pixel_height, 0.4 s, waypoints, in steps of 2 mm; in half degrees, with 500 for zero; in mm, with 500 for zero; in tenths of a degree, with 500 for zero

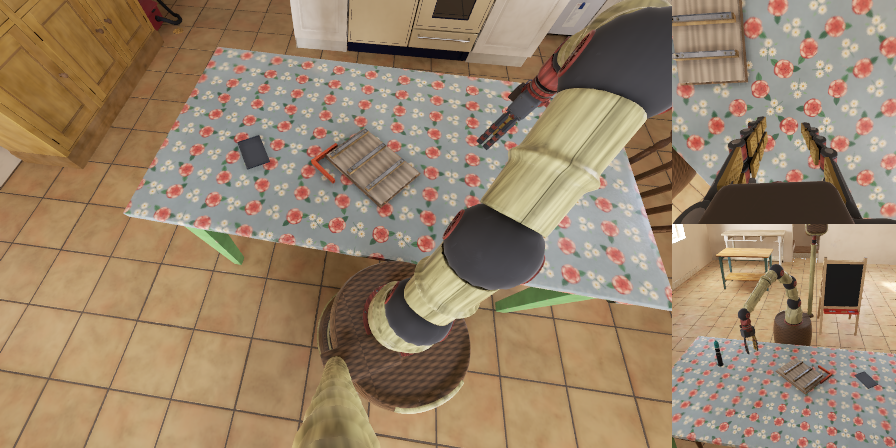R 495 645 591, -10 99 9, 75 2 67, 56. Base. Camera 1623, 0 91 40, 100 0 0

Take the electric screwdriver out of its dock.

R553131507494500492500 B500500500
